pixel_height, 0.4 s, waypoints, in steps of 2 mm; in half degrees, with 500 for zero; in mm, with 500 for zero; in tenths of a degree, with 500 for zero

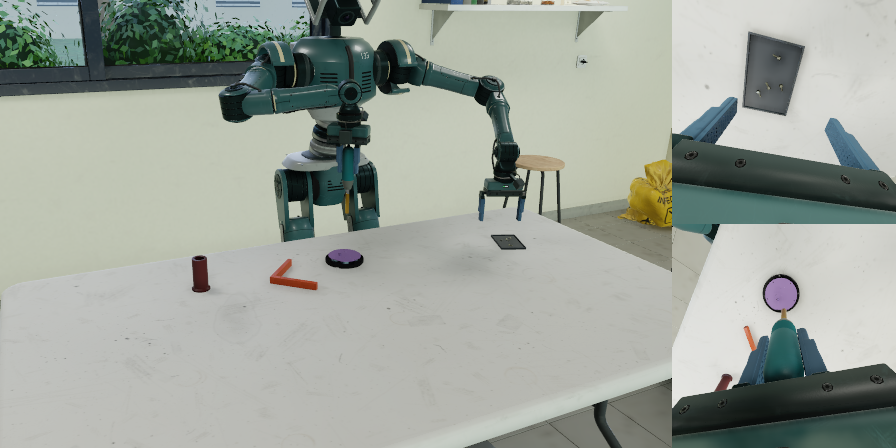R 39 449 1691, 0 100 0, 96 0 -26, 33. L 525 651 1885, 0 100 1, -100 0 -6, 110. Base. Camera 1491, 0 34 94, 100 -1 0

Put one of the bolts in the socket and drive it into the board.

R347167522500500500482 L506218416500500501501 B500500500
